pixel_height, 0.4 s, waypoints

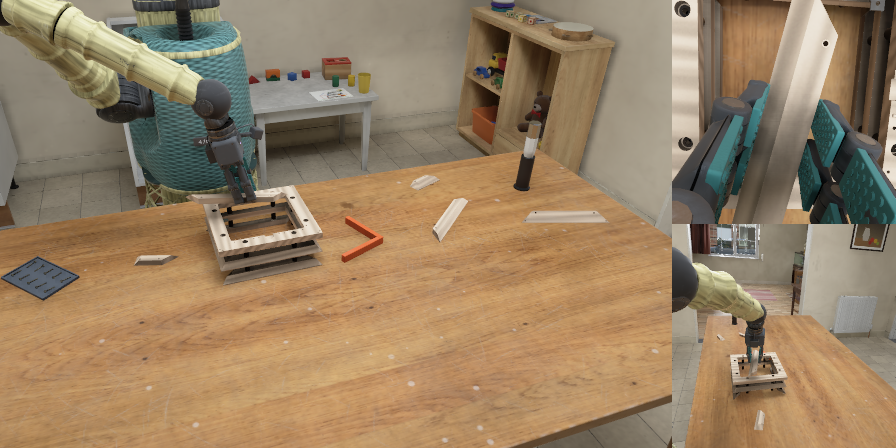R -208 656 1166, 23 97 3, 11 0 -99, 32. Base. Camera 816, 1 54 84, 100 -1 0

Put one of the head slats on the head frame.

R258178157501474497498
